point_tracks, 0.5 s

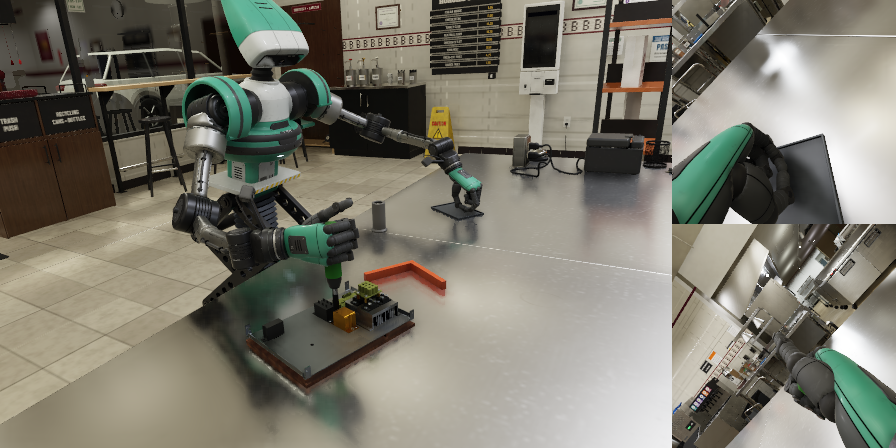R 41 -5 882, 87 -26 42, 47 15 -87, 0, tips 66 95 80, 22 43 75, 5 41 74, -12 39 73, -29 45 75. L 407 -37 1511, 6 95 32, -69 -19 70, 0, tips 17 -41 106, 19 -53 108, 7 -44 69, -10 -41 61, -21 -40 55. Base. Camera 484, -6 -94 -32
0: (298.3, 238.7, 0.832)
1: (354.6, 219.7, 0.891)
2: (360.1, 221.3, 0.873)
3: (0.066, 0.095, 0.080)
4: (0.022, 0.043, 0.075)
5: (0.005, 0.041, 0.074)
6: (-0.012, 0.039, 0.073)
7: (-0.029, 0.045, 0.075)
10: (465.6, 173.9, 1.472)
11: (461.9, 210.8, 1.518)
12: (467.5, 211.9, 1.504)
13: (0.017, -0.041, 0.106)
14: (0.019, -0.053, 0.108)
15: (0.007, -0.044, 0.069)
16: (-0.010, -0.041, 0.061)
17: (-0.021, -0.040, 0.055)
base: (0.000, 0.000, 0.000)

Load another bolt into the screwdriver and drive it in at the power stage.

0: (298.3, 238.6, 0.832)
1: (354.7, 219.8, 0.891)
2: (360.2, 221.4, 0.873)
3: (0.064, 0.095, 0.080)
4: (0.022, 0.044, 0.072)
5: (0.005, 0.042, 0.070)
6: (-0.012, 0.041, 0.071)
7: (-0.029, 0.045, 0.074)
10: (461.2, 170.9, 1.483)
11: (457.6, 207.5, 1.528)
12: (463.1, 208.6, 1.514)
13: (0.017, -0.036, 0.107)
14: (0.018, -0.058, 0.108)
15: (0.007, -0.042, 0.073)
16: (-0.010, -0.040, 0.065)
17: (-0.021, -0.040, 0.058)
